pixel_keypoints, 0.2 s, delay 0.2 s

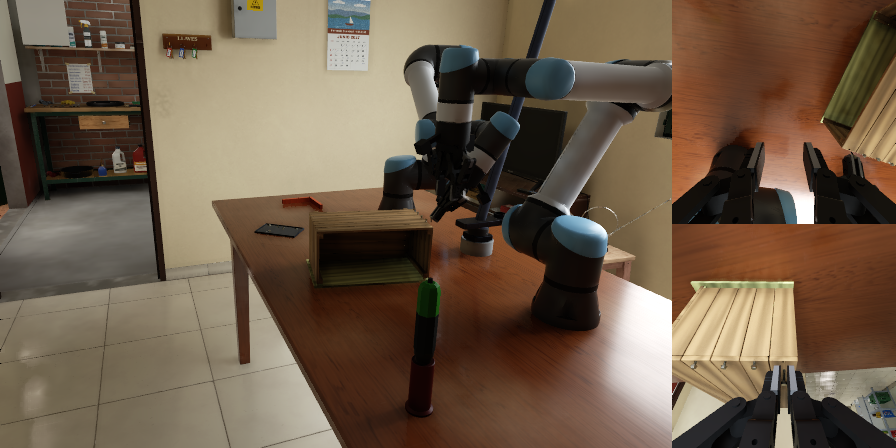R 273 -31 1283, -57 80 16, 18 32 -93, 6. L 253 -82 1096, -1 95 32, -50 -28 82, 39. Camera 561, 2 -95 -31

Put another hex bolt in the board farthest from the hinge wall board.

R629428501599481498602484504
